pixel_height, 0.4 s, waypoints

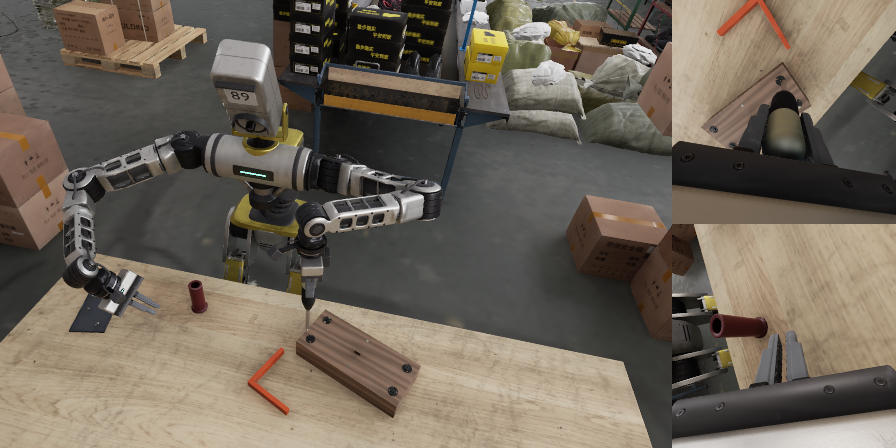R -430 974 753, 62 77 13, -34 42 -84, 7. L -9 805 710, 0 100 0, -12 0 99, 36. Base. Camera 1077, 5 65 76, 100 -7 0

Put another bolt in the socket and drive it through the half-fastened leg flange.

R125299085514529540501 L310289256501500500490 B500500500
